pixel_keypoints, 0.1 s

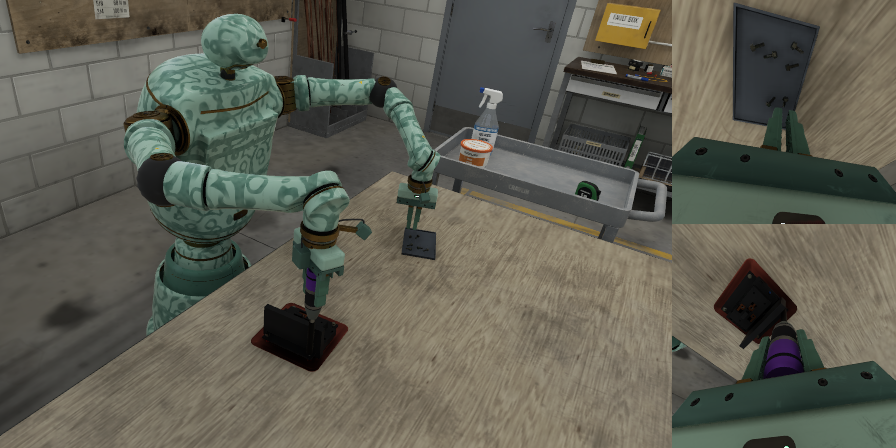R -41 132 969, -9 86 51, 51 48 -72, 35. L 226 2 1510, -8 86 50, -98 -17 13, 8. Base. Camera 784, 9 -86 -50

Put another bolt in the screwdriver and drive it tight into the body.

R481528503472595500483616507 L581446500569498500581502500 B500500500
